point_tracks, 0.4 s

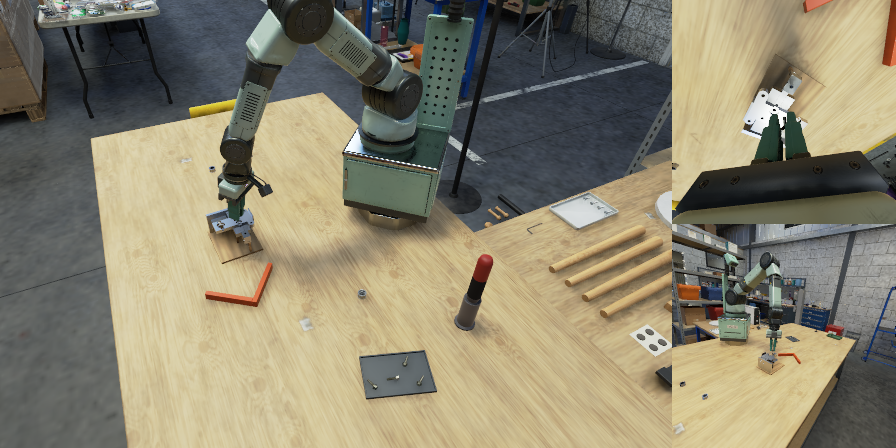R -264 -30 1131, -18 69 70, -34 62 -71, 11. Camera 841, 1 -75 -66
0: (236.1, 177.0, 1.048)
1: (238.1, 208.4, 1.142)
2: (232.3, 215.3, 1.121)

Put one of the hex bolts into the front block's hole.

0: (237.3, 172.5, 1.089)
1: (232.8, 201.7, 1.181)
2: (229.1, 206.2, 1.167)
